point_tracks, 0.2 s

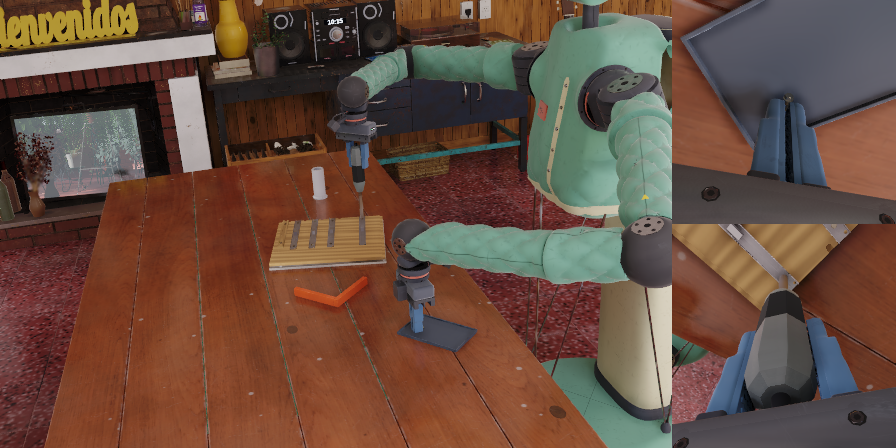R 65 -176 2196, 8 92 39, -82 -15 54, 34. L 178 223 1679, 9 92 39, 27 36 -89, 2. Camera 1659, -8 -92 -39
0: (354.4, 121.6, 2.150)
1: (365.4, 163.0, 2.182)
2: (349.8, 161.0, 2.211)
10: (413.4, 275.9, 1.631)
11: (417.7, 326.7, 1.669)
12: (414.1, 322.0, 1.688)

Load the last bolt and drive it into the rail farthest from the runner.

0: (354.6, 115.7, 2.143)
1: (360.4, 156.8, 2.184)
2: (354.6, 156.0, 2.195)
10: (414.0, 268.4, 1.625)
11: (418.1, 319.0, 1.665)
12: (414.6, 314.5, 1.683)
